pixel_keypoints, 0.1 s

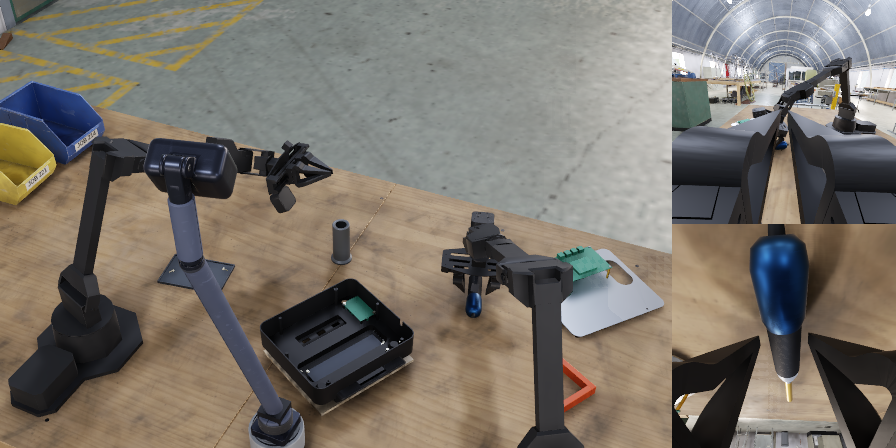R 299 137 1815, 7 57 82, -98 -10 15, 44. L -19 -105 1757, 90 16 -41, -43 57 -70, 6. Camera 1282, -2 -78 -63

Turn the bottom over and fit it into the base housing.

R645532492659581491626574493 L440412500
